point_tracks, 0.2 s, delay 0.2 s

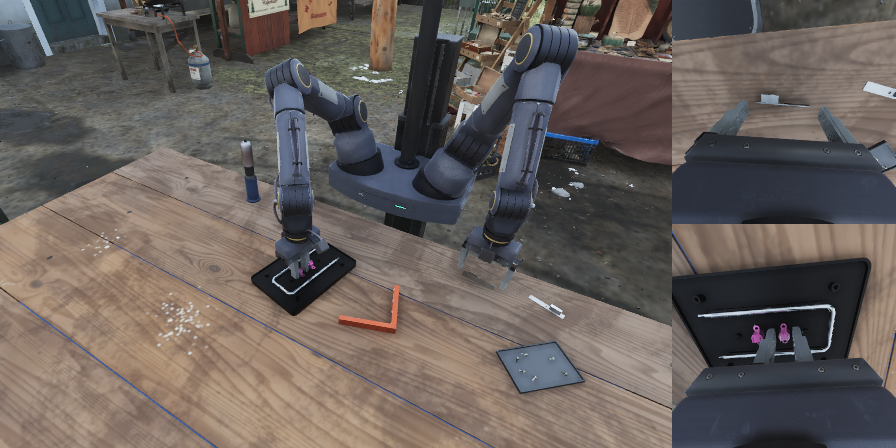R -94 120 947, -2 77 64, -67 46 -59, 24. L 377 128 939, -3 78 63, 78 41 -48, 102. Base. Camera 1474, 2 -78 -63
0: (297.0, 234.5, 0.871)
1: (304.9, 264.7, 0.960)
2: (292.8, 273.6, 0.934)
10: (495.1, 237.5, 0.864)
11: (504.6, 284.1, 0.910)
12: (458.8, 261.6, 0.968)
base: (0.000, 0.000, 0.000)

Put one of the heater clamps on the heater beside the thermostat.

0: (296.5, 221.9, 0.844)
1: (304.7, 254.1, 0.934)
2: (292.3, 263.1, 0.908)
10: (492.1, 242.8, 0.875)
11: (501.7, 288.5, 0.921)
12: (456.6, 266.0, 0.980)
